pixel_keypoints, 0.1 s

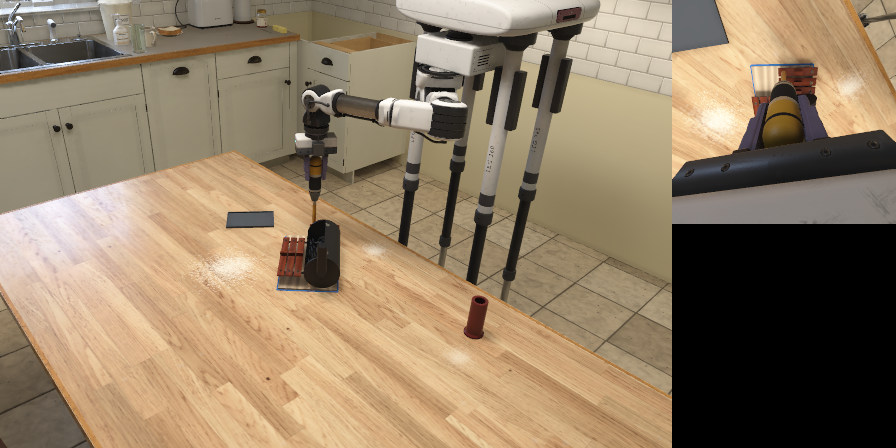R -59 -138 1602, -4 87 49, 98 -6 19, 36. Base. Camera 891, 4 -87 -50

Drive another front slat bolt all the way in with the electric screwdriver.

R479366499475425501482425497 B500500500
